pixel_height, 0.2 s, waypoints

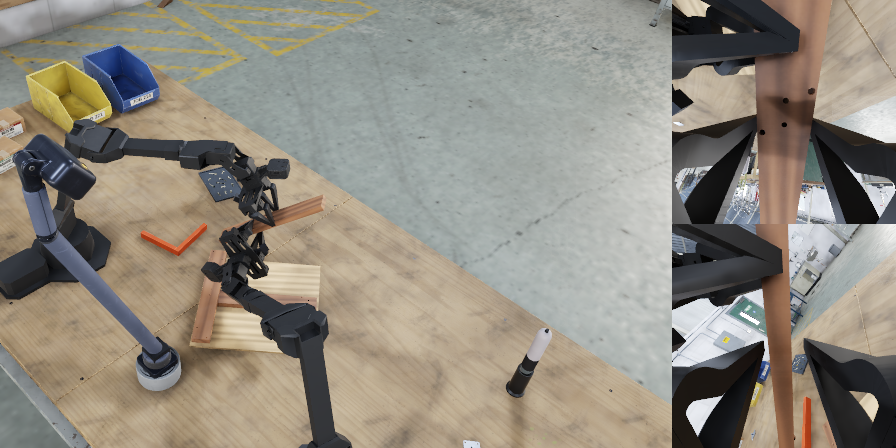R -88 1125 1147, 14 1 99, 57 82 -9, 36. L -40 1080 1149, 56 82 -8, 13 1 99, 43. Camera 1339, 7 69 72, 99 -10 0

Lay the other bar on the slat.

R253229214500500501500 L274215259500500500490
